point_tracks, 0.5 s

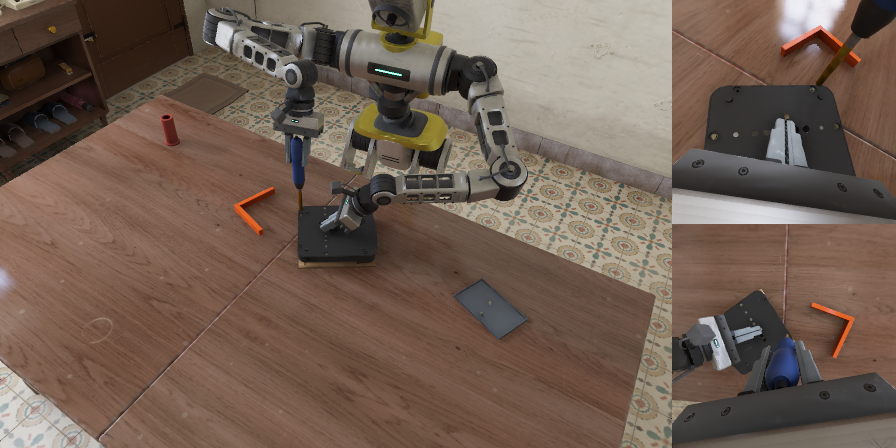R -96 -159 1245, -8 85 52, -95 -22 22, 30. L -25 4 1328, -66 41 63, 24 -68 69, 2. Base. Camera 1748, 1 -71 -70
0: (298.2, 111.3, 1.183)
1: (305.8, 160.3, 1.239)
2: (286.7, 156.5, 1.250)
10: (356.7, 204.8, 1.252)
11: (326.4, 221.7, 1.335)
12: (324.3, 227.4, 1.320)
base: (0.000, 0.000, 0.000)

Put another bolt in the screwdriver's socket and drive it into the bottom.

0: (299.3, 104.8, 1.161)
1: (307.3, 154.6, 1.213)
2: (299.6, 154.1, 1.219)
10: (369.1, 198.3, 1.214)
11: (337.2, 214.7, 1.299)
12: (335.0, 219.9, 1.286)
